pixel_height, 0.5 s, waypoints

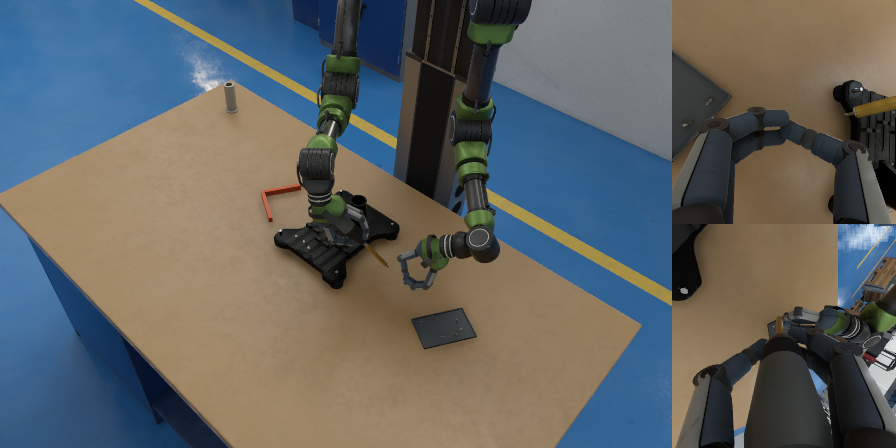R 76 1117 1062, 70 71 -10, 70 -66 26, 19, tips 0 -23 145, 12 13 146, -12 13 146. L 205 1244 1017, -56 81 -17, -69 -35 63, 0, tips 0 5 129, 12 -4 130, -12 -4 131. Base. Camera 1330, 1 71 70, 100 -2 0

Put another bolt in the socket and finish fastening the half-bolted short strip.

R335205201493464553485t500523491i500483492m500480490 L436309050485535445506t500507501i500492500m500493500 B500500500
